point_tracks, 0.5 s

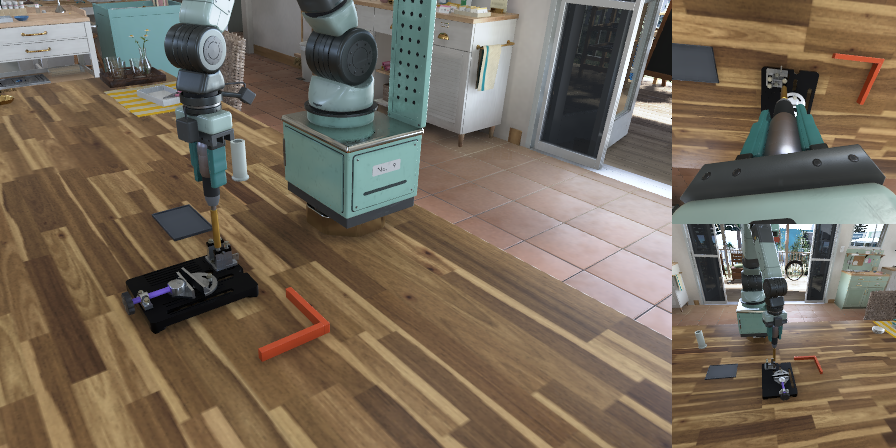R -226 -86 980, -1 88 47, 78 30 -55, 35. Camera 613, 1 -88 -47
0: (201.9, 110.0, 0.923)
1: (199.5, 171.5, 0.995)
2: (219.2, 179.2, 0.965)

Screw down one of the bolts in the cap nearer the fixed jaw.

0: (202.6, 112.2, 0.925)
1: (206.4, 175.9, 0.988)
2: (213.6, 178.7, 0.977)
